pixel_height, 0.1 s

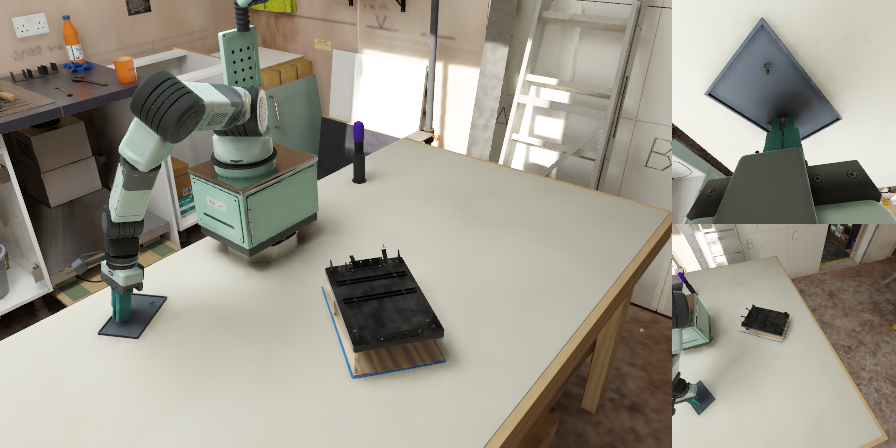R -508 817 1046, -17 97 -17, 73 0 -68, 6. Camera 838, -2 50 87, 100 3 0

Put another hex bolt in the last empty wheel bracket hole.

R120312023500513500494
